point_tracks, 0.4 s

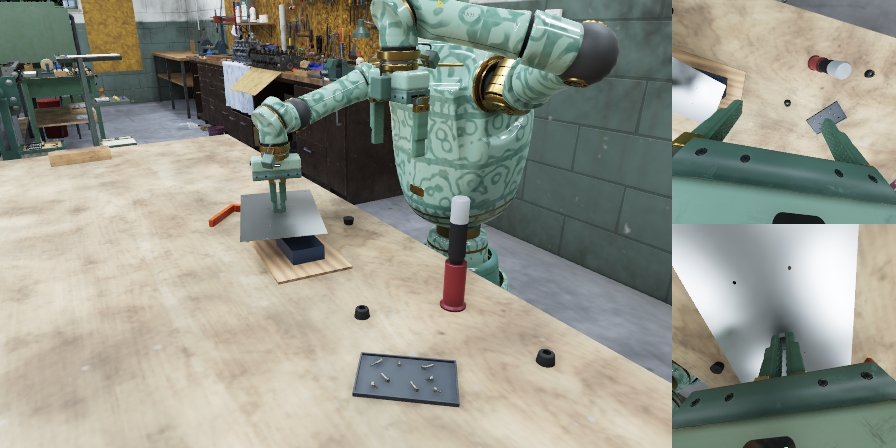R -135 -41 1184, 3 93 38, -98 9 -15, 7. L 105 -140 863, 2 93 37, 48 32 -82, 110. Base. Camera 1251, -2 -93 -37
0: (274.4, 156.1, 1.139)
1: (283.9, 205.0, 1.186)
2: (272.3, 206.0, 1.182)
10: (397.3, 69.2, 0.818)
11: (419.0, 149.1, 0.809)
12: (375.1, 135.2, 0.916)
base: (0.000, 0.000, 0.000)

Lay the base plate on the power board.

0: (286.2, 166.3, 1.100)
1: (293.6, 216.5, 1.148)
2: (285.1, 217.9, 1.141)
10: (397.5, 69.0, 0.818)
11: (419.1, 148.9, 0.810)
12: (375.2, 135.0, 0.916)
